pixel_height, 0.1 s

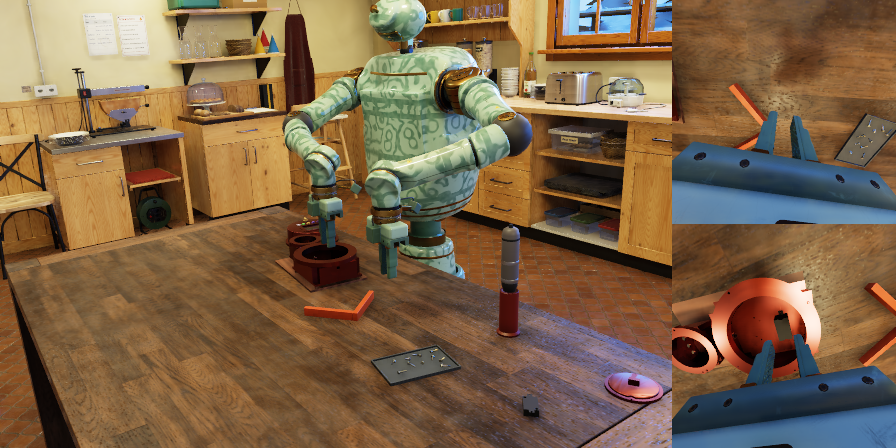R -51 505 1529, 1 100 0, 44 0 -90, 28. L 90 507 1295, 0 100 1, 41 0 -91, 20. Base. Camera 615, -2 29 96, 100 6 0

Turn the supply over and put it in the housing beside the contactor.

R327239112500499500505 L388269110500500500500 B500500500
